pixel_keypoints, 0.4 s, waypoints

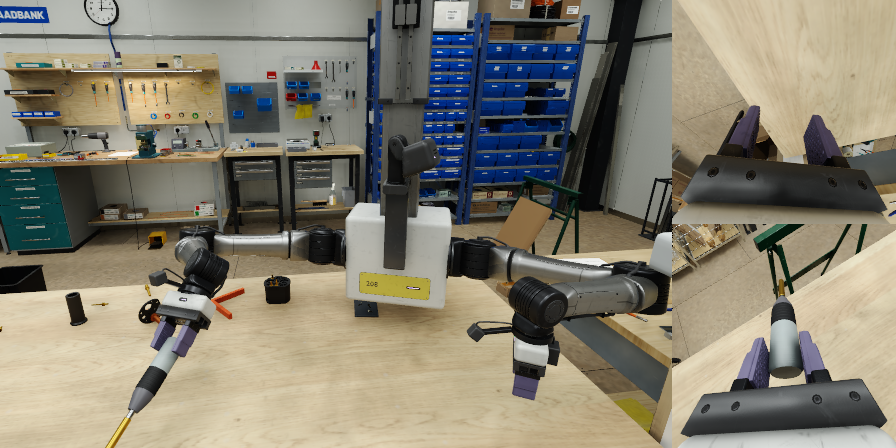R -321 237 754, -23 81 -55, -96 -8 28, 37. L 367 305 762, 1 95 31, 40 -29 87, 56. Base. Camera 689, -1 -95 -32

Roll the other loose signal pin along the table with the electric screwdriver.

R361597502339680509330678495 L693652502684713502685749502 B521508510
